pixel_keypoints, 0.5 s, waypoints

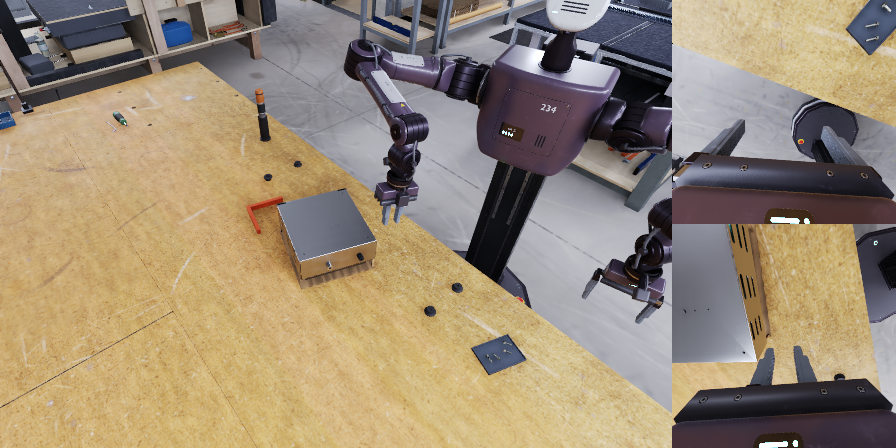R 159 -14 1198, -8 78 63, 93 -16 32, 27. L 676 199 1011, 0 71 70, -81 -41 42, 110. Base. Camera 1748, 0 -71 -70

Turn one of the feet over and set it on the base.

R561449509549498518564493515 L798574500
